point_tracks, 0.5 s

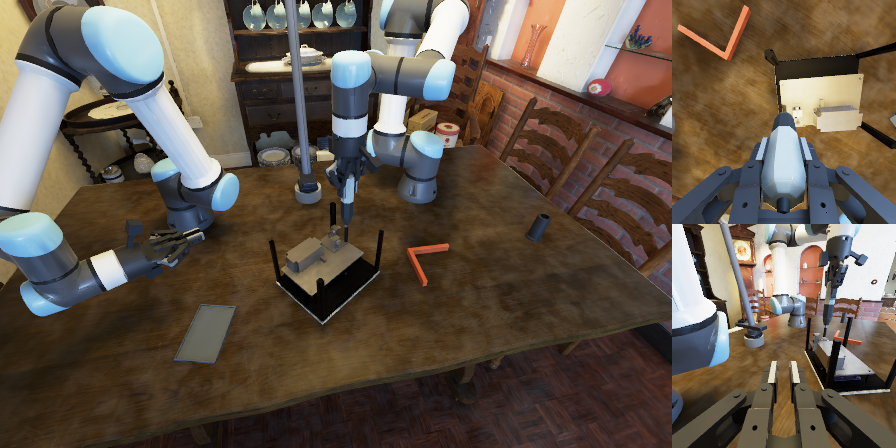R -348 32 726, 74 -38 55, 67 49 -56, 13. L 30 -93 760, 0 75 66, -75 44 -49, 32. Camera 1446, 0 -76 -66
0: (135.0, 258.6, 0.659)
1: (187.6, 233.0, 0.735)
2: (193.1, 240.1, 0.716)
10: (347.9, 141.7, 0.680)
11: (339.1, 189.9, 0.747)
12: (354.2, 182.0, 0.773)

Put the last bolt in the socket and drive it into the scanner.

0: (135.1, 258.7, 0.660)
1: (187.7, 233.0, 0.735)
2: (193.1, 240.1, 0.717)
10: (347.9, 142.9, 0.683)
11: (340.5, 190.2, 0.751)
12: (352.8, 183.7, 0.772)
